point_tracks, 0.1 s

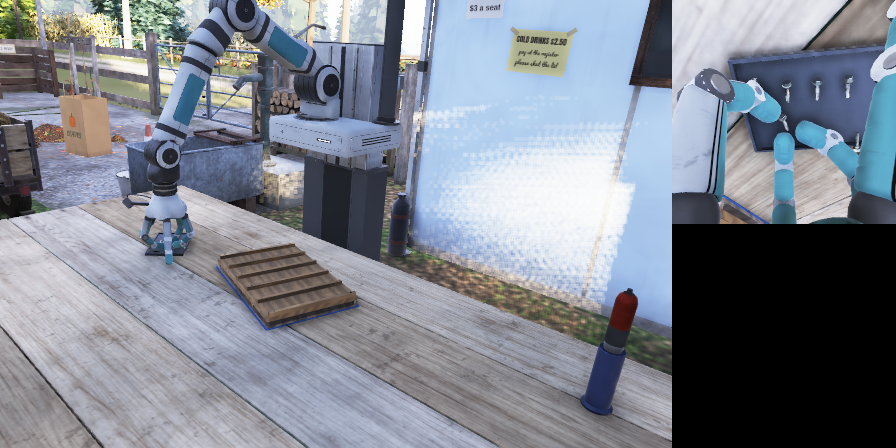R -443 61 1283, -6 94 35, 80 -16 57, 20, tips 0 -18 133, 108 -35 133, 11 15 133, -11 15 133, -112 -36 130. Base. Camera 1293, 5 -94 -34
0: (164.9, 203.0, 1.241)
1: (160.1, 247.5, 1.271)
2: (175.4, 244.6, 1.295)
3: (0.000, -0.018, 0.133)
4: (0.108, -0.035, 0.133)
5: (0.011, 0.015, 0.133)
6: (-0.011, 0.015, 0.133)
7: (-0.112, -0.036, 0.130)
base: (0.000, 0.000, 0.000)

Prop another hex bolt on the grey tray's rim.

0: (165.1, 201.8, 1.241)
1: (159.9, 246.3, 1.271)
2: (175.5, 243.7, 1.293)
4: (0.112, -0.036, 0.130)
6: (-0.011, 0.015, 0.132)
7: (-0.114, -0.037, 0.128)
